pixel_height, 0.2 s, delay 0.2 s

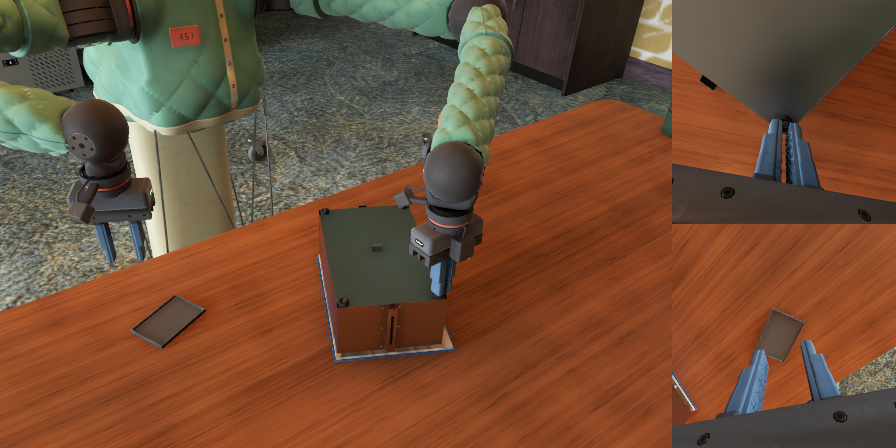R -327 581 767, 0 100 1, -99 1 -10, 34. L 173 650 770, 1 100 -3, 82 0 57, 6. Camera 791, 0 57 82, 100 0 0

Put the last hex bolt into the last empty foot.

L441287138514501510498
